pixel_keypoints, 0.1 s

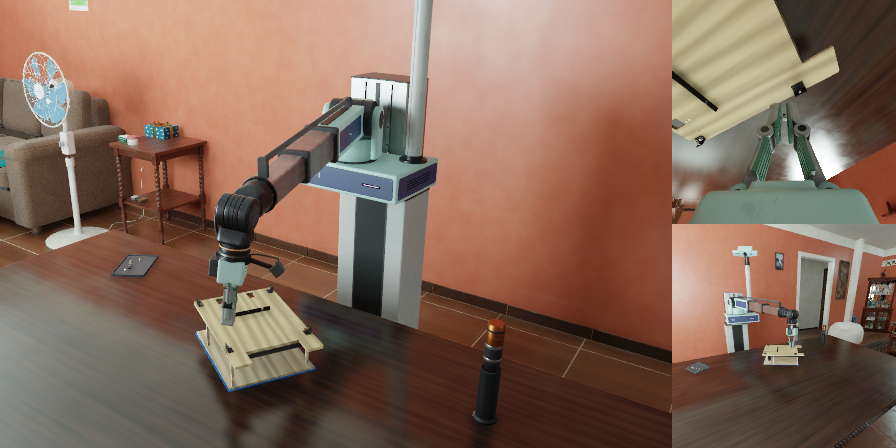R -225 194 1328, -13 95 27, 0 27 -96, 6. Base. Camera 792, 3 -94 -35

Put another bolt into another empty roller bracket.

R400572476398649480398655484 B500500500
